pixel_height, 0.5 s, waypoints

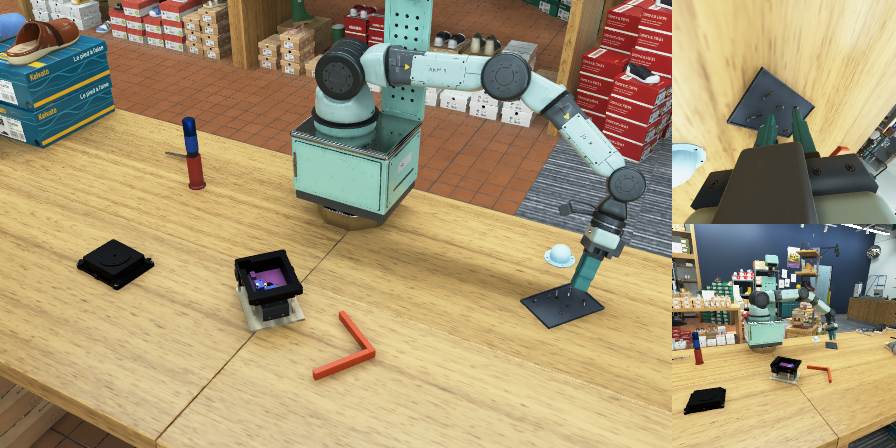R 513 915 1110, -34 87 -35, -18 -43 -89, 24. Camera 973, 0 57 82, 100 0 0

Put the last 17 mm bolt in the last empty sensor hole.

R582280059497441530500
